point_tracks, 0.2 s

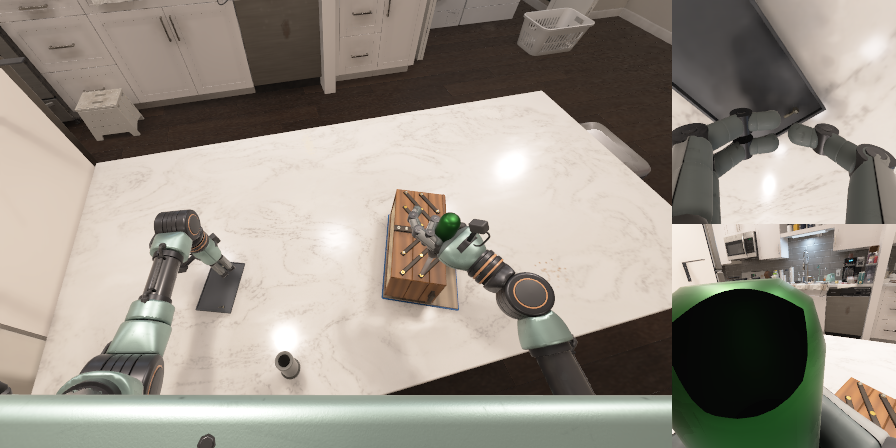R 156 -25 587, -65 -62 44, 76 -53 37, 0, tips 0 6 136, 12 -31 59, -12 -31 60. L -326 116 846, 8 47 88, -71 -59 38, 6, tips 0 12 129, 12 -11 130, -12 -11 131. Base. Head 0 56. Camera 785, 0 -56 -83
0: (463.7, 250.1, 0.534)
1: (409.8, 213.1, 0.583)
2: (416.4, 208.0, 0.591)
3: (0.000, 0.006, 0.136)
4: (0.012, -0.031, 0.059)
5: (-0.012, -0.031, 0.060)
10: (202.2, 246.3, 0.740)
11: (219.3, 260.2, 0.851)
12: (224.5, 266.0, 0.841)
13: (0.000, 0.012, 0.129)
14: (0.012, -0.011, 0.130)
15: (-0.012, -0.011, 0.131)
base: (0.000, 0.000, 0.000)
head: (0.001, 0.977)

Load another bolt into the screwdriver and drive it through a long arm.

0: (464.1, 250.5, 0.534)
1: (410.2, 213.8, 0.584)
2: (416.8, 208.6, 0.592)
3: (0.000, 0.014, 0.133)
4: (0.009, 0.011, 0.020)
5: (-0.009, 0.011, 0.020)
10: (202.1, 246.3, 0.740)
11: (219.3, 260.2, 0.851)
12: (224.4, 266.0, 0.841)
14: (0.012, -0.012, 0.130)
15: (-0.012, -0.012, 0.131)
head: (0.001, 0.979)
